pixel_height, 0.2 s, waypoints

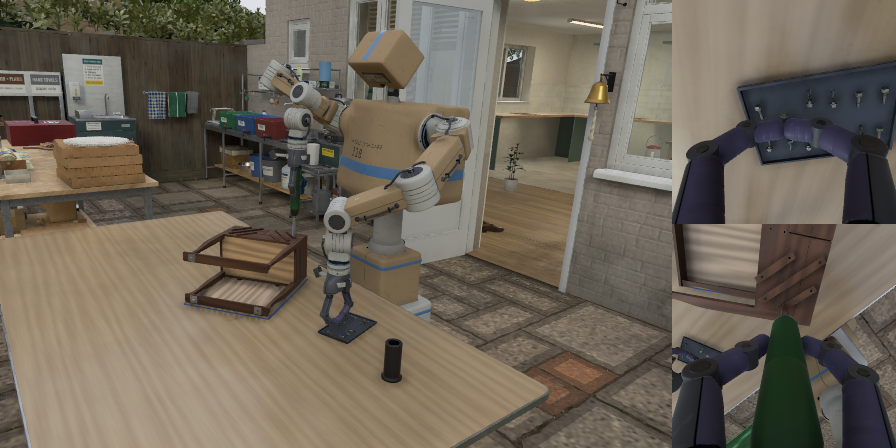R -114 358 1547, -3 100 -2, 17 2 99, 22, tips 0 -19 145, 0 20 146. L 23 630 1231, 0 100 0, 67 0 74, 0, tips 0 7 130, 0 -6 130. Base. Camera 654, 1 28 96, 100 -4 0

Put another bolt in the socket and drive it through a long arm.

R294196290500498500485t500527487i500459477 L335319034501501500500t500488492i500517488 B500500500
